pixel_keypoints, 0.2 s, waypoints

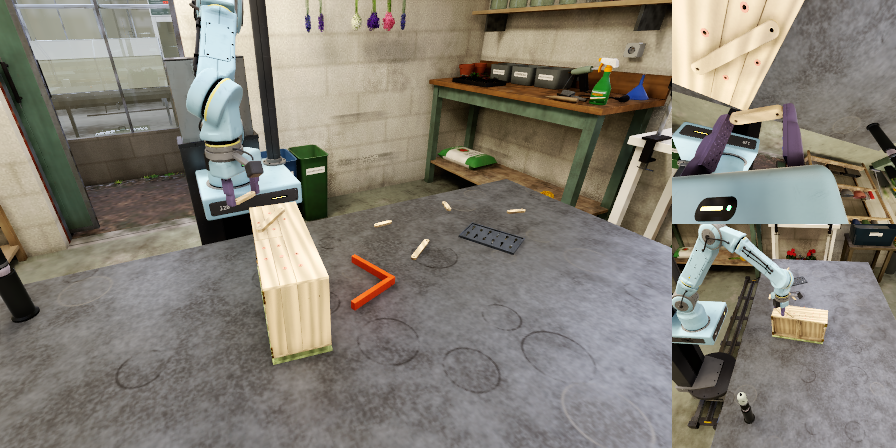R -208 -50 720, 2 88 48, -50 42 -75, 60. Base. Camera 521, -2 -88 -48

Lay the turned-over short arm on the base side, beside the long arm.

R405381499423457499403479499
